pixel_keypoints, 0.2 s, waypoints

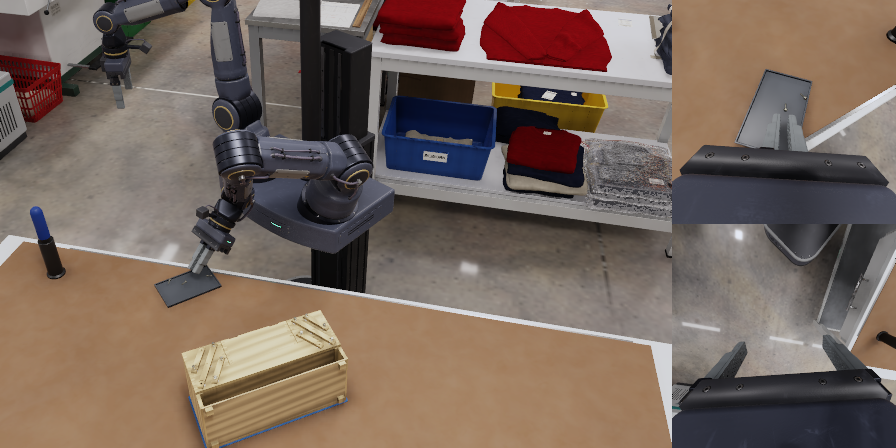R -609 -373 1879, -2 79 62, 7 61 -79, 110. L -368 113 1707, -51 86 5, -70 -44 56, 10. Base. Camera 1186, 2 -79 -62

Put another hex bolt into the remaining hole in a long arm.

R281247500293291500285322500 L381506499354561499362569499 B500500500
